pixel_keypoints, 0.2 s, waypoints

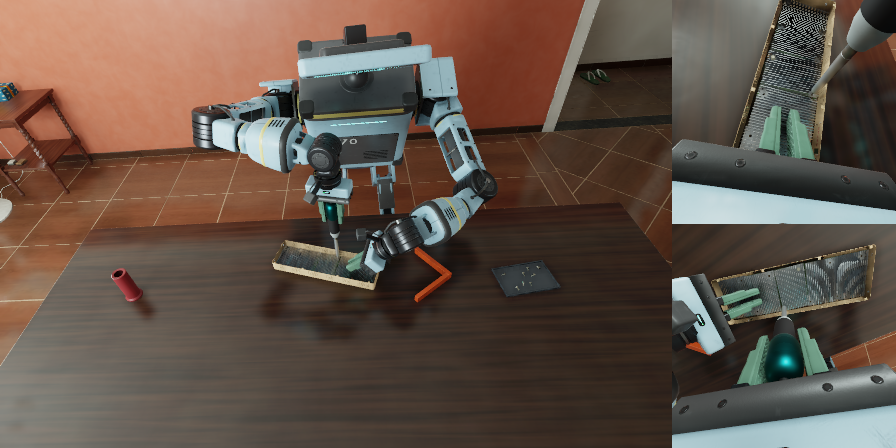R -8 -18 1041, 8 72 69, -96 -13 25, 34. L 46 116 1098, -62 41 66, 27 -68 68, 9. Base. Camera 887, -8 -72 -69

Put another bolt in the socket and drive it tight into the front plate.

R492437501503491503489488500 L544536502516552504514567499
